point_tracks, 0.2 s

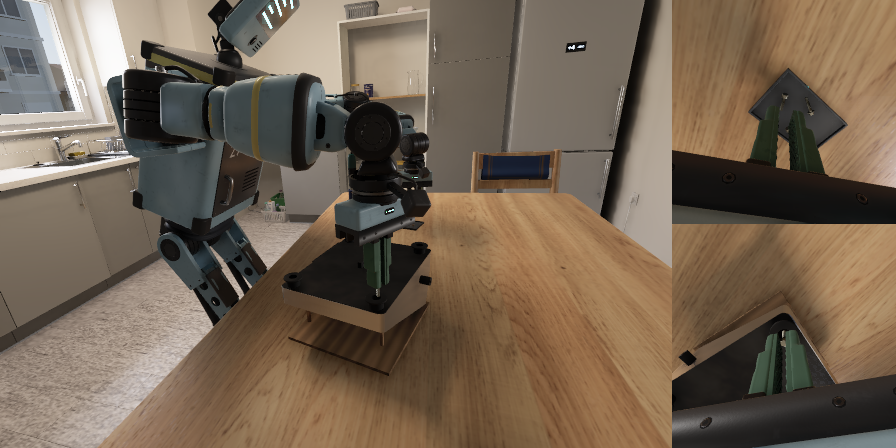R 62 78 495, 7 94 34, -77 26 -58, 6. L 262 -57 1135, 7 94 34, -100 4 9, 12. Base. Camera 419, -7 -94 -34
0: (374.9, 196.9, 0.454)
1: (383.1, 272.8, 0.502)
2: (370.7, 279.1, 0.487)
10: (413.0, 170.9, 1.094)
11: (407.9, 206.4, 1.136)
12: (417.5, 206.0, 1.133)
base: (0.000, 0.000, 0.000)

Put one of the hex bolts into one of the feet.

0: (373.6, 198.1, 0.458)
1: (380.5, 274.0, 0.504)
2: (371.0, 278.8, 0.492)
